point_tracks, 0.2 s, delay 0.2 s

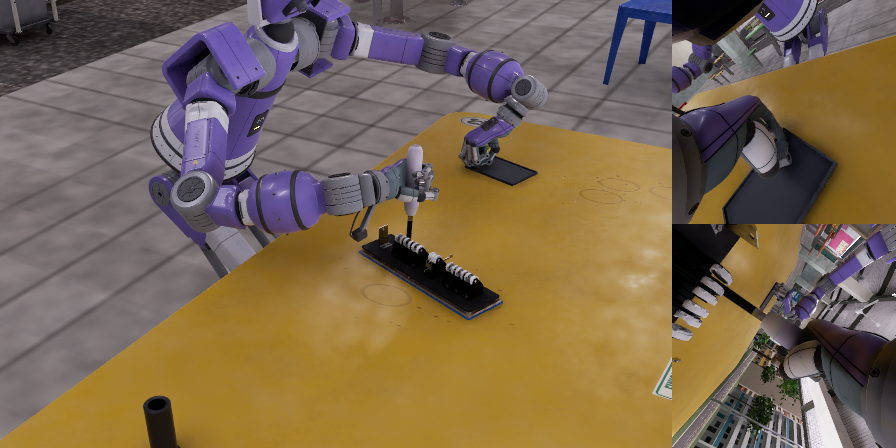R 211 -73 1671, 100 7 -2, 5 -44 90, 0, tips 35 65 102, 20 40 65, 6 39 65, -10 37 59. L 347 -136 2125, -3 89 46, 97 -8 22, 0, tips 18 -41 106, 19 -54 107, 6 -45 63, -10 -43 56. Base. Camera 905, -3 -88 -48
0: (382.0, 181.1, 1.673)
1: (444.3, 187.4, 1.662)
2: (443.6, 183.3, 1.680)
3: (0.035, 0.065, 0.102)
4: (0.020, 0.040, 0.065)
5: (0.006, 0.039, 0.065)
6: (-0.010, 0.037, 0.059)
10: (481.3, 121.5, 2.069)
11: (479.9, 167.2, 2.127)
12: (472.3, 167.7, 2.123)
13: (0.018, -0.041, 0.106)
14: (0.019, -0.054, 0.107)
15: (0.006, -0.045, 0.063)
16: (-0.010, -0.043, 0.056)
base: (0.000, 0.000, 0.000)

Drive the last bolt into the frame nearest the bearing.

0: (381.4, 181.7, 1.676)
1: (443.7, 187.3, 1.664)
2: (443.0, 183.2, 1.682)
3: (0.034, 0.065, 0.101)
4: (0.021, 0.046, 0.058)
5: (0.005, 0.047, 0.059)
6: (-0.011, 0.044, 0.053)
10: (481.5, 122.5, 2.071)
11: (480.2, 168.0, 2.128)
12: (472.6, 168.6, 2.124)
13: (0.018, -0.045, 0.104)
14: (0.020, -0.051, 0.105)
